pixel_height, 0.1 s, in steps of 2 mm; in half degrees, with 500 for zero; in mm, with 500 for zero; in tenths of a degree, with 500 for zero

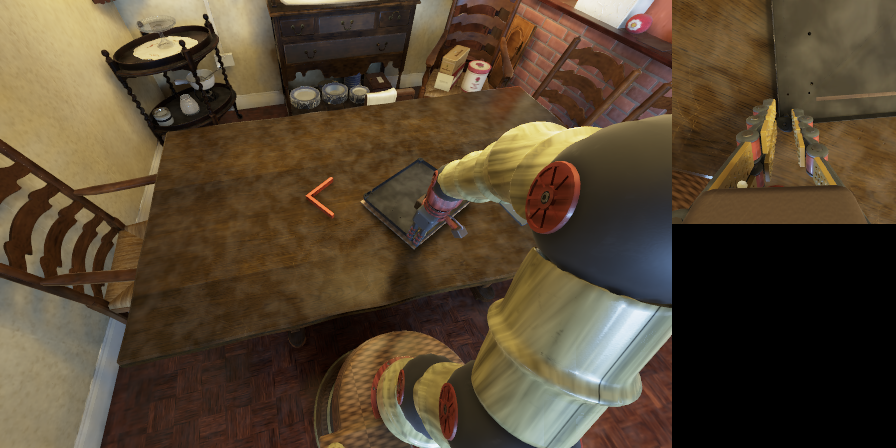R 247 690 441, 0 99 15, 78 -10 62, 18. Base. Camera 1522, 0 82 57, 100 0 0

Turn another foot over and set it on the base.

R416235414500500500490 B500500500
